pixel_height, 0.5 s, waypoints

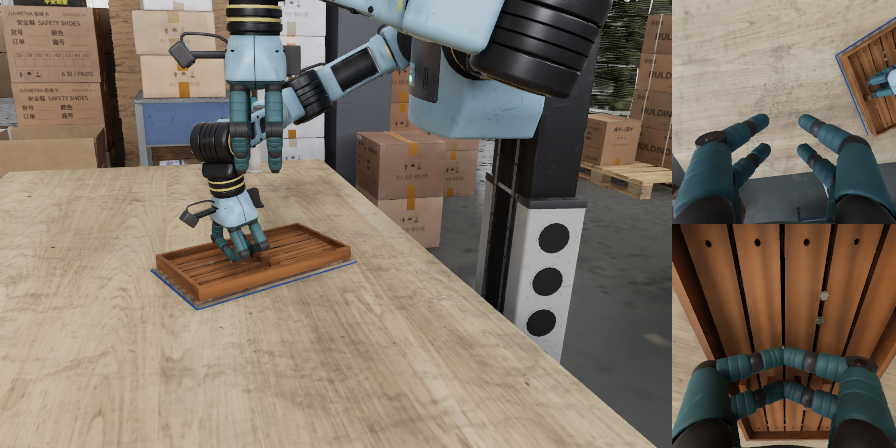R -159 385 921, 13 98 11, -62 0 78, 0, tips 19 -5 109, 19 5 109, -19 5 109, -19 -5 108. L -87 135 637, 0 100 0, -10 0 99, 29, tips 19 22 130, 19 -23 131, -19 -23 131, -19 23 131. Base. Camera 411, 1 32 95, 100 -2 0

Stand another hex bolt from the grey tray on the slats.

R243263019500500500500t500508494i500489490m500488490r500511490 L258155276500500500500t500501500i500501500m500500500r500500500 B500500500
